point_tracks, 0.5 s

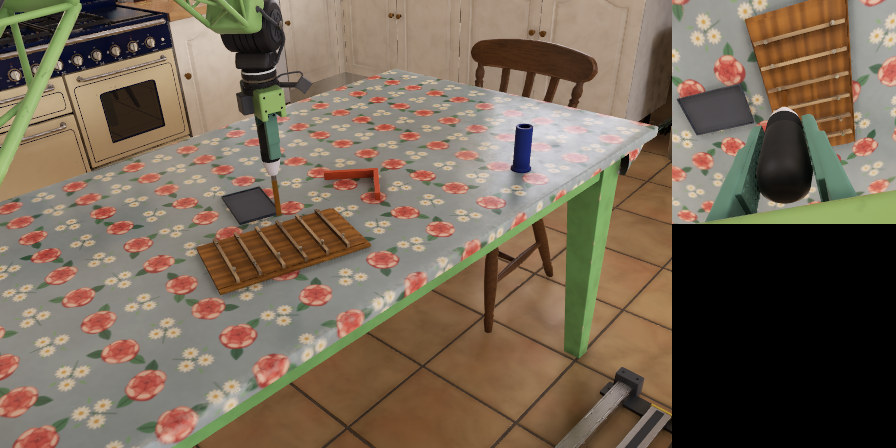R -126 -135 1155, 8 86 50, 44 42 -79, 36. Base. Camera 633, -7 -86 -50
0: (261.1, 93.2, 1.094)
1: (265.1, 148.6, 1.177)
2: (275.3, 158.1, 1.133)
base: (0.000, 0.000, 0.000)

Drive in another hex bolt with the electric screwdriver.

0: (263.4, 99.8, 1.109)
1: (270.3, 157.0, 1.177)
2: (274.0, 160.5, 1.161)
